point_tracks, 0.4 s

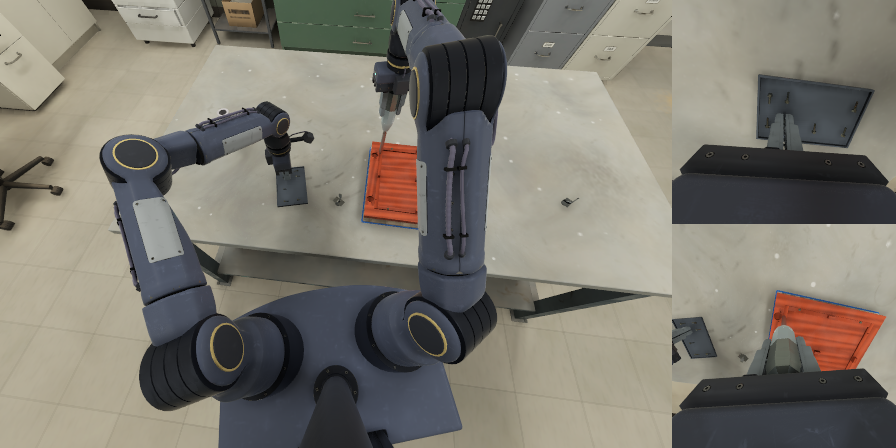R 148 -311 696, 0 45 89, 99 -12 7, 34. L -161 -159 838, 0 46 89, 17 88 -45, 2. Base. Camera 690, 0 -45 -89
0: (399.1, 64.6, 0.589)
1: (379.4, 109.9, 0.694)
2: (398.7, 108.0, 0.698)
10: (279.0, 148.3, 0.732)
11: (286.2, 177.1, 0.833)
12: (285.7, 171.9, 0.843)
base: (0.000, 0.000, 0.000)

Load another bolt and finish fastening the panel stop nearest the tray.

0: (398.9, 65.8, 0.591)
1: (385.2, 110.1, 0.698)
2: (392.7, 109.4, 0.699)
10: (279.1, 148.5, 0.732)
11: (286.3, 177.1, 0.835)
12: (285.8, 172.3, 0.844)
